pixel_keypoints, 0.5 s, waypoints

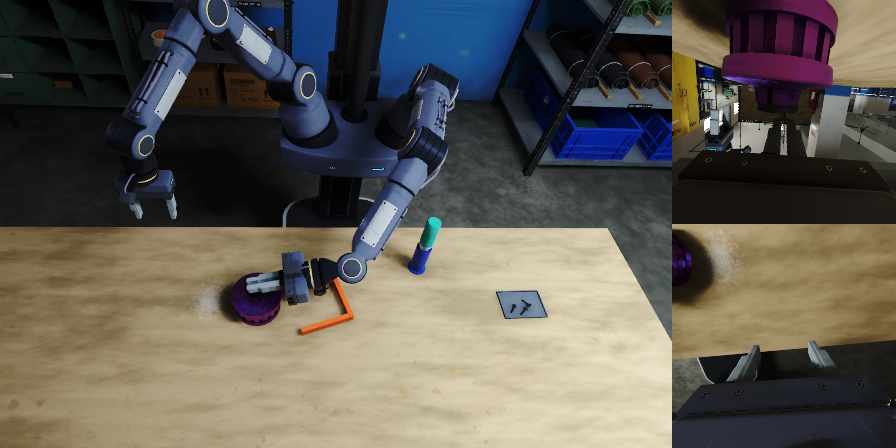R -426 -27 1060, -9 63 77, -99 -1 -10, 68. L -186 136 999, -99 17 -3, 15 77 -62, 8. Base. Camera 987, 8 -63 -77

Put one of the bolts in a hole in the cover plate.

R308428500340482500301481500 L469580506417598508416588503 B500500500
